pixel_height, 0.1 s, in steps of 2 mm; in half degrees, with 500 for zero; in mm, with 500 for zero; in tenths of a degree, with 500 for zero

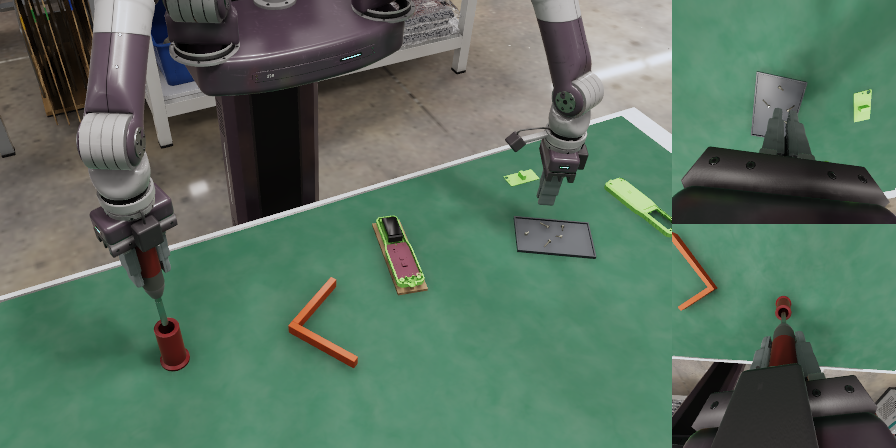R -258 697 629, 1 100 1, -76 1 -65, 32. L 404 823 933, 0 100 0, 10 0 100, 8. Base. Camera 1682, 1 69 72, 100 -1 0

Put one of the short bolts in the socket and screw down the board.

R148267493500500500490 L543197426500472500501 B500500500
